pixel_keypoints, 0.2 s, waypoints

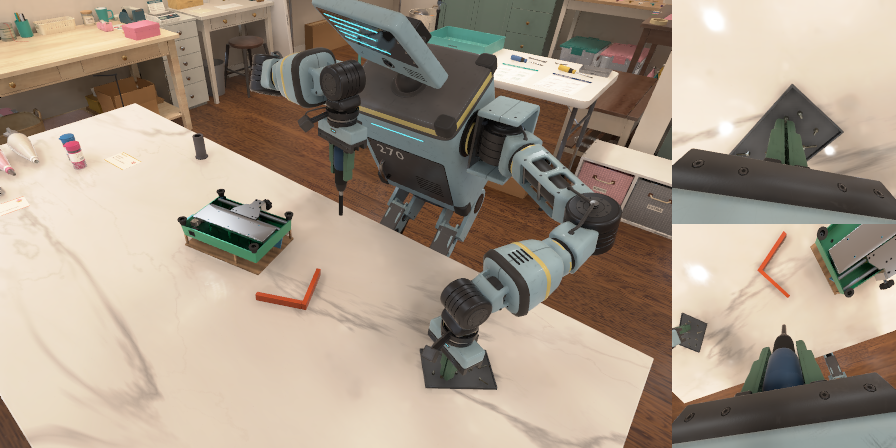R 12 -120 1012, -1 80 60, -63 -47 62, 34. L 235 311 936, -1 80 60, -46 -54 71, 2. Base. Camera 827, 1 -80 -60

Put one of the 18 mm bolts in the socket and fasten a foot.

R505351503507427514501421493 L621658490608709489614718494 B500500500
